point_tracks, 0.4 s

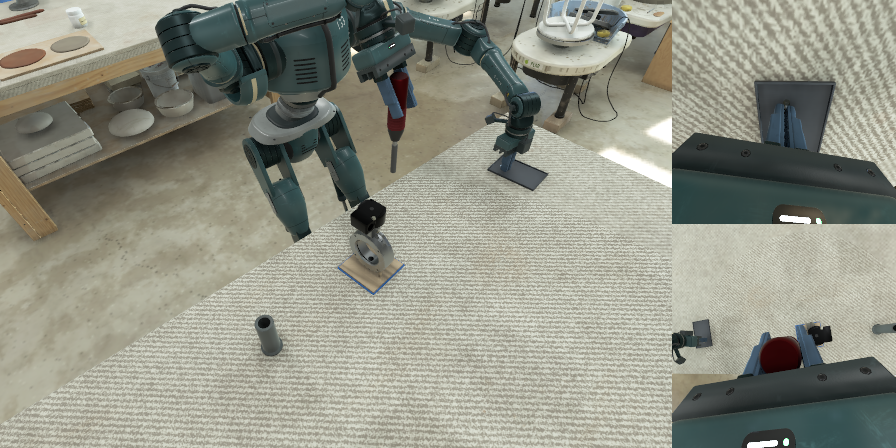R 125 -219 768, 42 82 39, -66 57 -49, 35. L 517 -175 1256, 5 68 73, 83 -43 34, 3. Base. Camera 836, -5 -68 -73
0: (378.0, 41.2, 0.721)
1: (410.8, 99.0, 0.781)
2: (393.6, 111.7, 0.754)
10: (515.5, 132.1, 1.169)
11: (507.7, 163.9, 1.260)
12: (502.5, 166.8, 1.253)
base: (0.000, 0.000, 0.000)

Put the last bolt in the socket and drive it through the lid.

0: (377.7, 40.7, 0.721)
1: (405.3, 102.4, 0.772)
2: (398.9, 107.1, 0.762)
10: (516.2, 130.0, 1.164)
11: (508.3, 162.1, 1.255)
12: (503.0, 165.0, 1.247)
